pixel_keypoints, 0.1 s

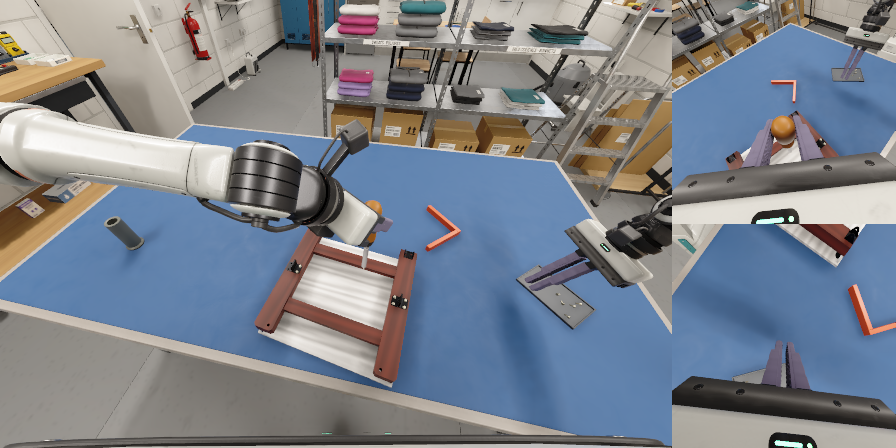R 474 140 573, -41 60 69, -11 -78 61, 8. L 74 -11 444, 54 11 83, 66 56 -50, 35. Base. Camera 590, 0 -66 -75

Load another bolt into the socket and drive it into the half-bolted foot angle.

R767548500721598508711578516 L470471517514492534507484494 B500500500
